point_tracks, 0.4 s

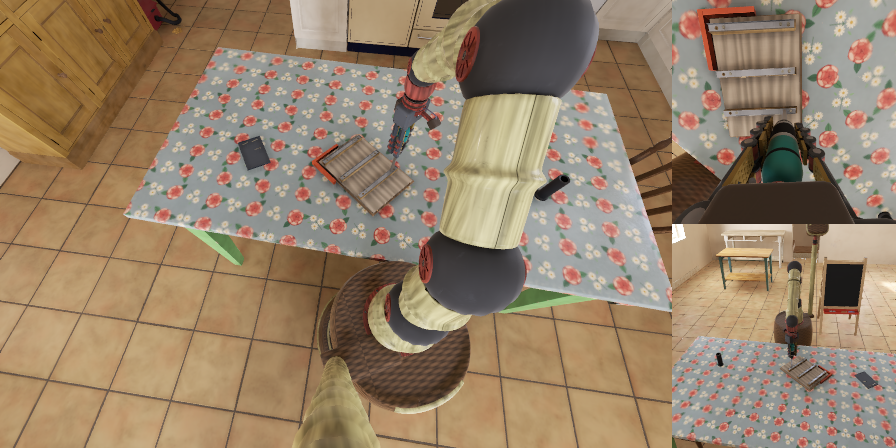R 210 -258 869, -1 40 92, 75 -60 27, 34. Base. Camera 1623, 0 -40 -91
0: (407.4, 117.7, 0.759)
1: (392.5, 149.8, 0.861)
2: (403.5, 141.4, 0.876)
base: (0.000, 0.000, 0.000)

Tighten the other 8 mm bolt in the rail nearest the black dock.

0: (407.2, 118.6, 0.762)
1: (395.6, 147.9, 0.868)
2: (400.0, 144.5, 0.874)
